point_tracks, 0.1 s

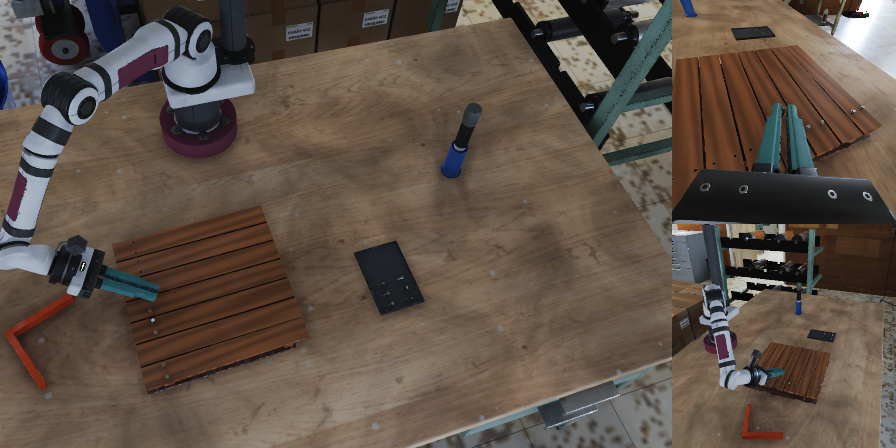R -341 124 1221, 87 33 37, -9 85 -52, 6. Camera 1210, 8 -52 -85
0: (83.8, 271.1, 1.176)
1: (151.4, 284.3, 1.228)
2: (148.0, 297.1, 1.214)

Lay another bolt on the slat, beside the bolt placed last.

0: (74.8, 269.3, 1.191)
1: (141.3, 287.1, 1.233)
2: (138.0, 296.6, 1.222)
